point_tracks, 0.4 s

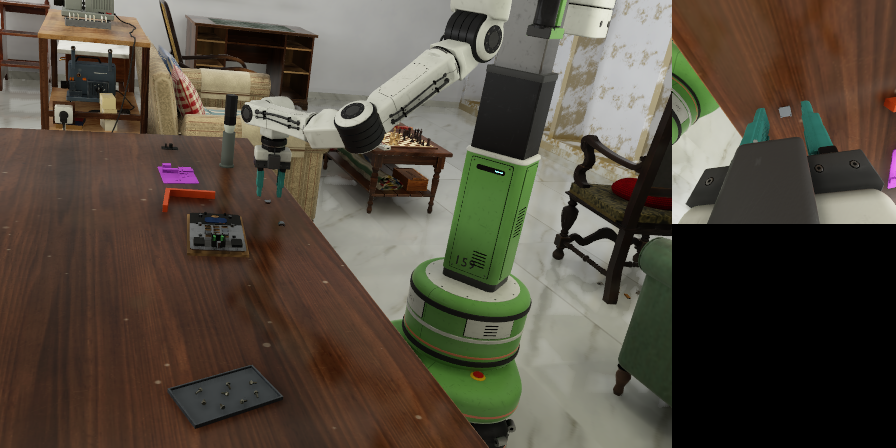R -184 -90 1802, -13 92 36, -97 -5 -23, 44. Base. Camera 629, 13 -92 -36
0: (272.3, 148.3, 1.759)
1: (279.7, 191.1, 1.810)
2: (256.6, 189.8, 1.795)
base: (0.000, 0.000, 0.000)

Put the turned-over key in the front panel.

0: (271.4, 152.9, 1.772)
1: (276.0, 195.1, 1.821)
2: (258.7, 194.1, 1.810)
